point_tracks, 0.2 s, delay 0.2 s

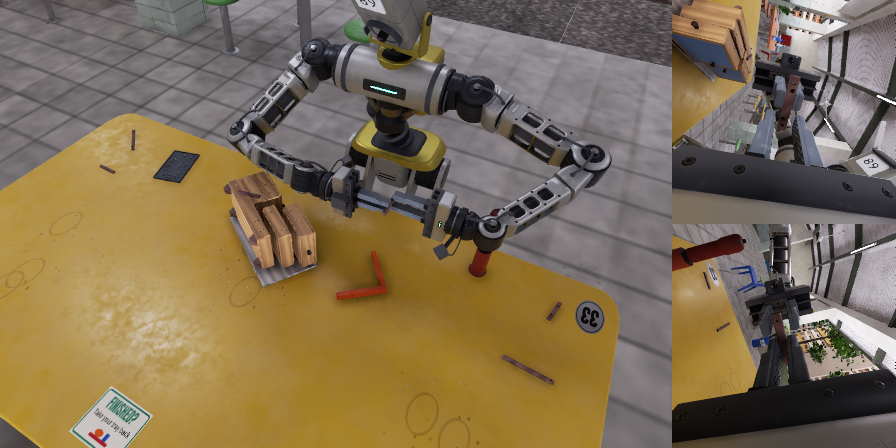R 109 -42 1034, 89 32 -33, -1 -70 -72, 10. L 141 -51 1041, -89 -34 32, 0 -69 -73, 22. Base. Camera 1008, 0 -68 -73
0: (336.0, 188.3, 1.074)
1: (383.2, 208.9, 1.044)
2: (384.0, 199.3, 1.023)
10: (448.4, 218.4, 1.003)
11: (398.1, 193.7, 1.026)
12: (396.3, 207.2, 1.057)
base: (0.000, 0.000, 0.000)

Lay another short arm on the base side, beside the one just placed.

0: (319.9, 182.1, 1.082)
1: (365.6, 203.8, 1.057)
2: (366.5, 197.7, 1.042)
10: (470.8, 224.9, 0.993)
11: (418.7, 200.3, 1.021)
12: (417.5, 219.5, 1.060)
